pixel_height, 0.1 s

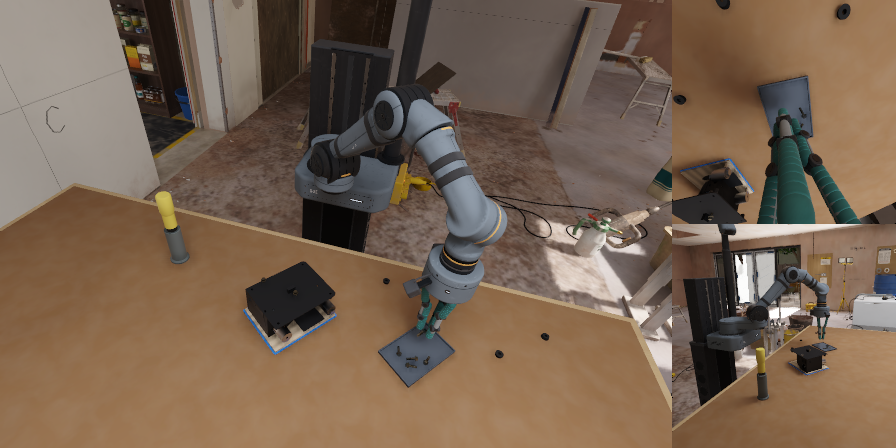R 248 637 454, -2 100 0, 92 2 -39, 14. Base. Camera 704, 5 63 78, 100 -8 0

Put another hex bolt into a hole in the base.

R425323081500517507495 B500500500
